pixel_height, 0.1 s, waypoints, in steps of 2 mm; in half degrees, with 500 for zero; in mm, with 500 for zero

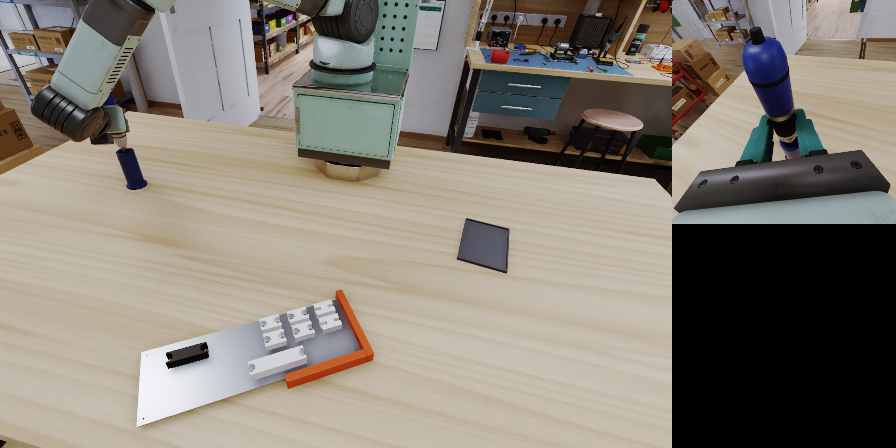R -490 326 763, -25 46 85, 96 1 28, 32. Camera 1247, 2 61 79, 100 -3 0

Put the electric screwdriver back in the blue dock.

R115129456500499500468
